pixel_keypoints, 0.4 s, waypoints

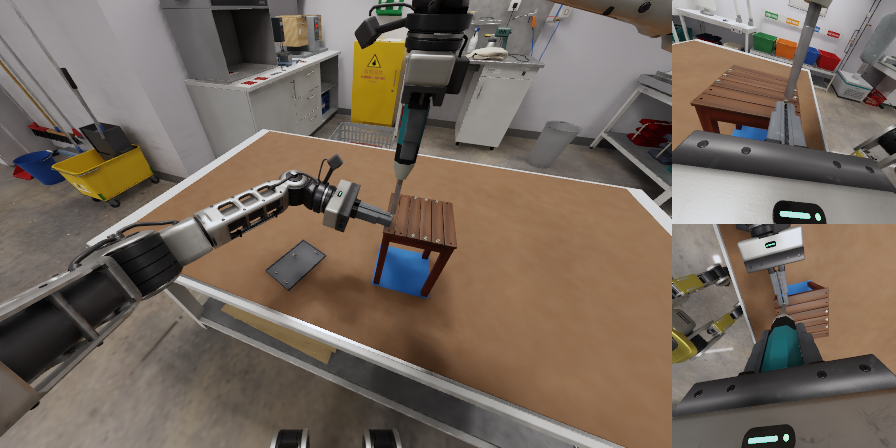R 115 -124 353, 0 72 70, 27 -67 69, 34. L 105 -11 468, 94 32 -9, -30 66 -69, 2. Base. Head 0 44. Camera 529, 0 -72 -70

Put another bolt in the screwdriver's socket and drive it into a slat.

R595230486572381523572373459 L495465503548497493549484502 B500500500
